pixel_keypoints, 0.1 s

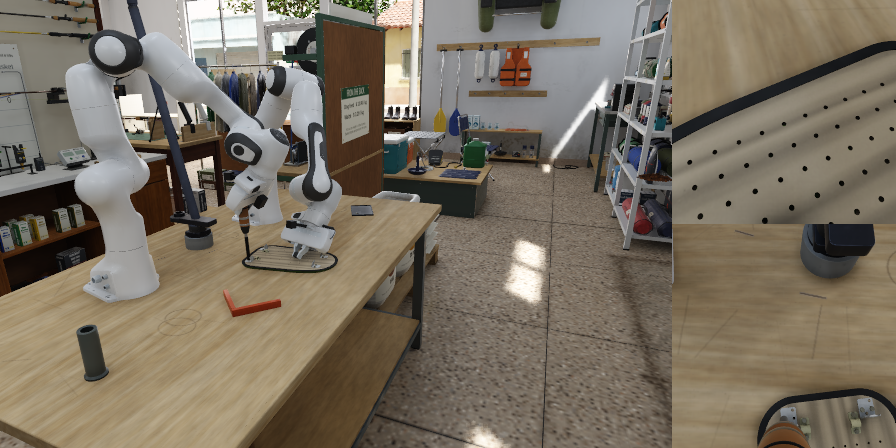R -298 -48 1464, -48 74 48, 40 -30 87, 33. L -129 103 1529, -43 85 -29, -76 -18 63, 0. Camera 605, -2 -95 -32

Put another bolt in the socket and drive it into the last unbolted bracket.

R422433500403480503411474497 L478502501458544503464548499
